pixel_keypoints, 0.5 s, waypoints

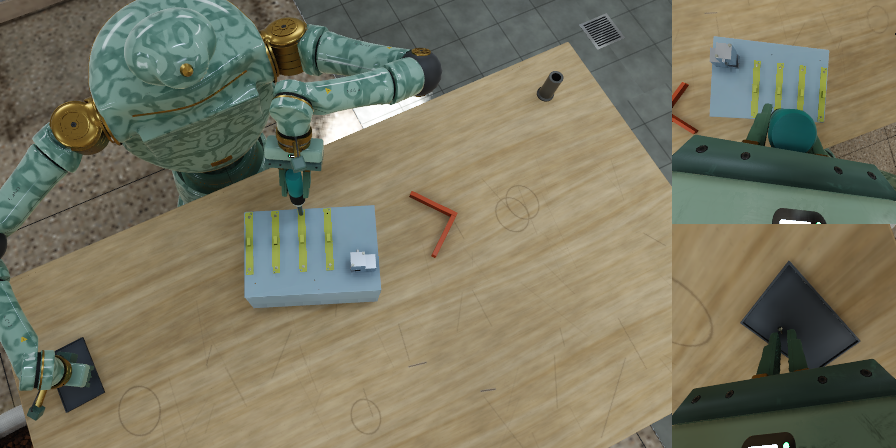R -597 357 1313, 0 32 95, -100 -9 3, 11. L -84 -70 1167, -3 72 69, -100 -8 4, 33. Base. Camera 1384, 0 -32 -95

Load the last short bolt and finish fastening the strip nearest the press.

R223716500253720501240722500 L458377499454447499463449500 B500500500
